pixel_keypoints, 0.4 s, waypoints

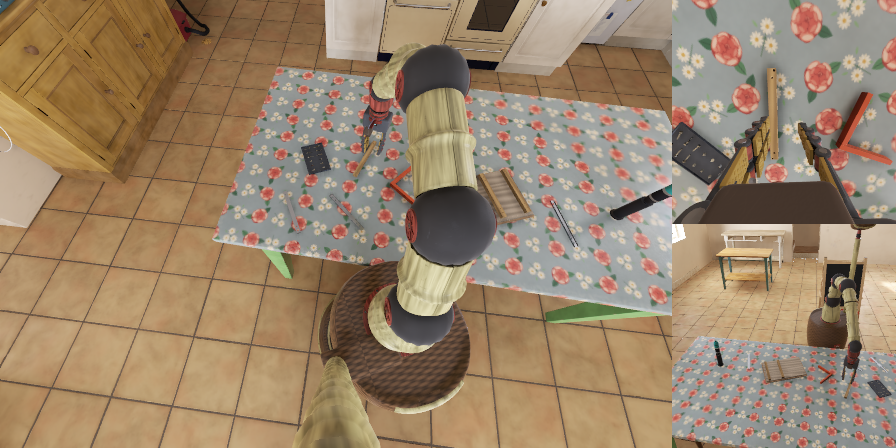R 144 -303 1039, 1 40 92, 90 40 -18, 45. Base. Camera 1677, 0 -40 -92

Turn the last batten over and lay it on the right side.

R533354516522382515537392514 B500500500
